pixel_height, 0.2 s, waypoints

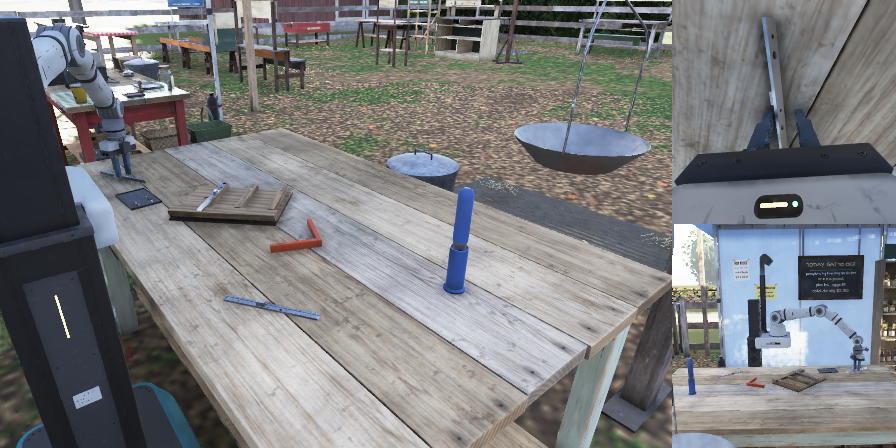R -750 555 1565, 0 100 0, 44 1 90, 30. Base. Camera 578, 0 44 90, 100 0 0

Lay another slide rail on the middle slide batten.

R123171022 B500500500
